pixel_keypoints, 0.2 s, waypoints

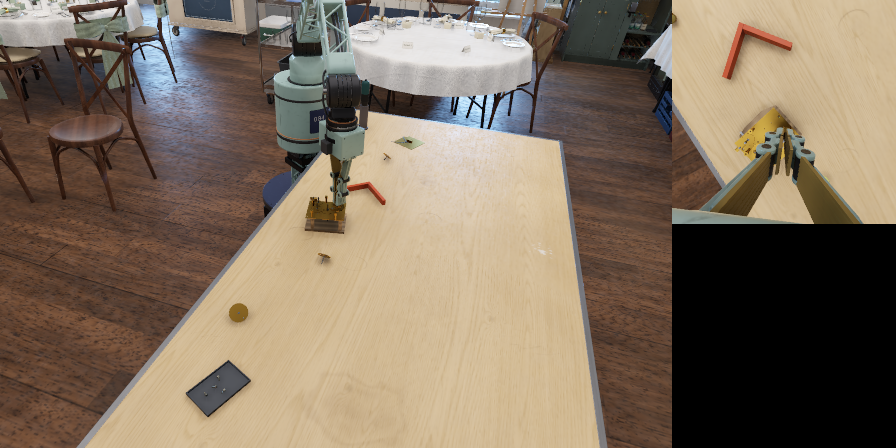R 10 -84 1395, -2 80 60, 56 50 -65, 3. Base. Camera 867, 2 -80 -59

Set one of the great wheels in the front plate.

R503413504501461501503464506 B500500500
